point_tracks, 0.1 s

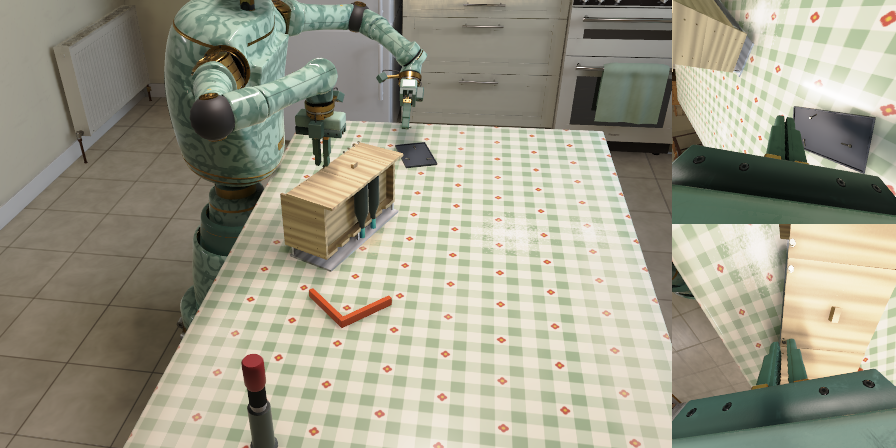R -33 -154 1660, 3 84 54, 96 13 -26, 10. L 204 -292 2025, -10 98 -14, 10 15 98, 2. Base. Camera 1723, -4 -84 -54
0: (319.1, 112.9, 1.596)
1: (315.5, 158.5, 1.664)
2: (327.4, 159.8, 1.656)
10: (408.0, 84.5, 2.042)
11: (404.5, 124.7, 2.036)
12: (404.5, 122.5, 2.015)
base: (0.000, 0.000, 0.000)

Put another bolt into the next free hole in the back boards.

0: (319.3, 109.6, 1.593)
1: (314.4, 155.3, 1.662)
2: (328.7, 156.9, 1.653)
10: (404.1, 83.0, 2.040)
11: (400.7, 121.8, 2.019)
12: (398.1, 119.0, 2.002)
